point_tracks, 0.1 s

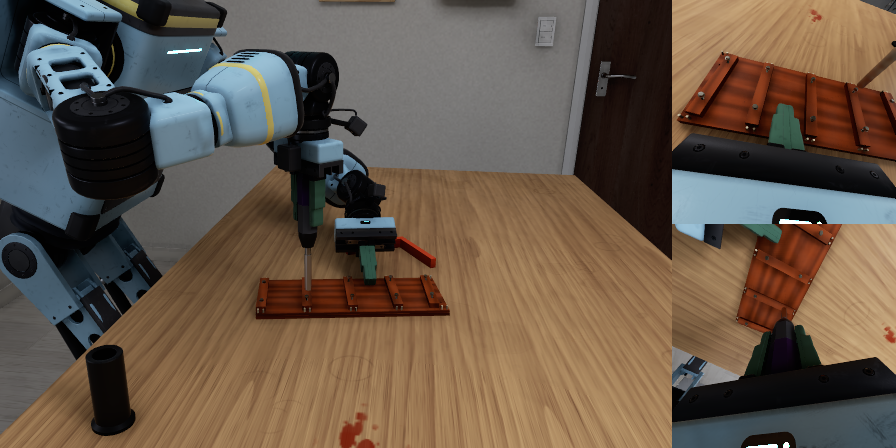R -43 -14 877, -1 95 32, 66 25 -71, 30. L 60 93 995, 6 75 -66, -100 2 -7, 0. Base. Camera 431, 1 -95 -32
0: (306.4, 136.9, 0.838)
1: (297.2, 210.3, 0.894)
2: (317.3, 217.8, 0.859)
10: (362.7, 224.5, 1.074)
11: (363.3, 275.9, 0.995)
12: (374.5, 275.6, 0.996)
base: (0.000, 0.000, 0.000)

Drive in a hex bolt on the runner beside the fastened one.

0: (306.1, 140.6, 0.836)
1: (302.7, 216.1, 0.882)
2: (310.7, 219.2, 0.868)
10: (362.3, 230.3, 1.079)
11: (362.2, 283.3, 1.002)
12: (373.4, 283.1, 1.004)
